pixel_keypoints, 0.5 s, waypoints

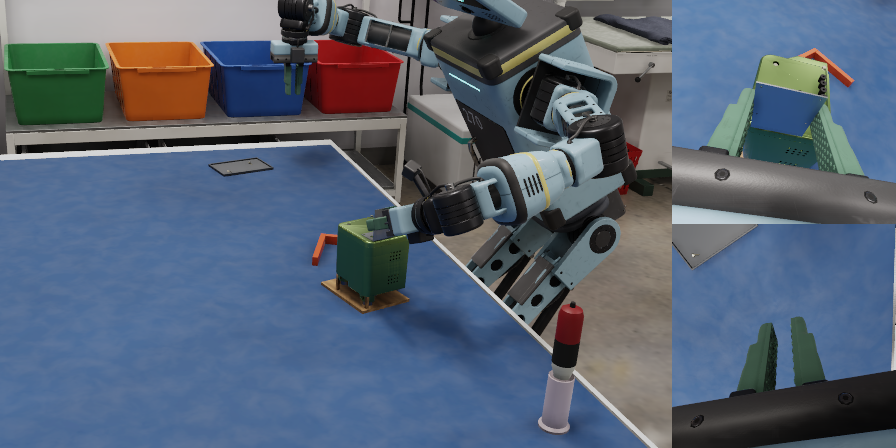R -109 -339 2354, -5 92 38, 96 -6 27, 14. L 90 -4 1706, -53 9 85, 83 -18 53, 48. Base. Camera 807, 5 -93 -37

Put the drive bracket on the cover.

R458228500 L588488501561493499535501503 B500500500
